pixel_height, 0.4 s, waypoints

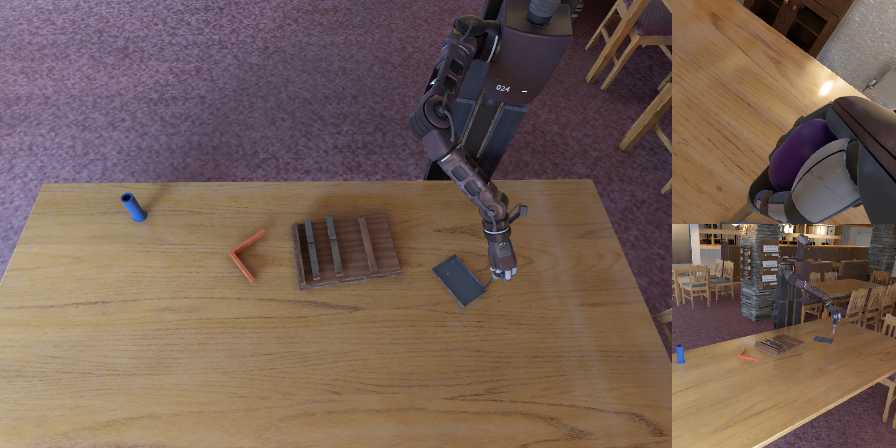R 470 1012 489, 23 97 4, 16 1 -99, 22, tips 13 21 104, 19 54 104, 5 57 104, -8 36 47, -18 35 43. Base. Camera 1180, 1 85 52, 100 -2 0

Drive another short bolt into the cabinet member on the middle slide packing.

R503267169500500500486t500515496i500495499m500492497r500499500l500500500 B500500500
